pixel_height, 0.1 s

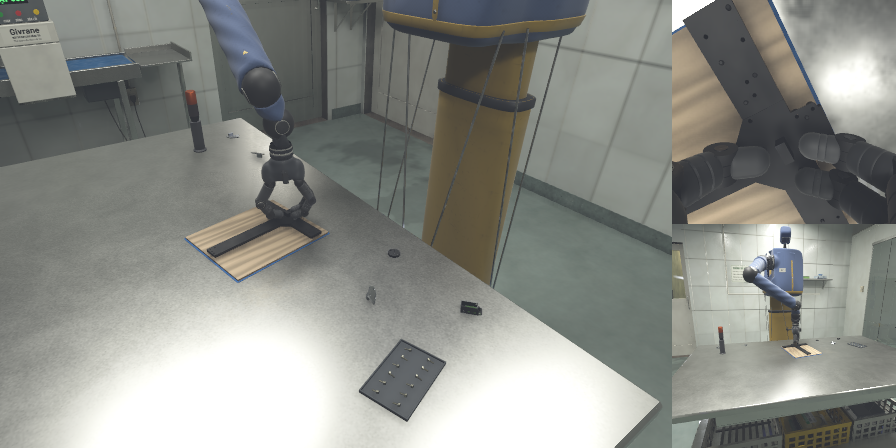R -132 646 1048, 3 100 -3, 97 -2 23, 20, tips 0 -22 159, 15 21 160, -15 20 160. Base. Camera 669, 0 54 84, 100 0 0

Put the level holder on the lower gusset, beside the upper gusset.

R286214025500500500505t500496500i500504500m500505500
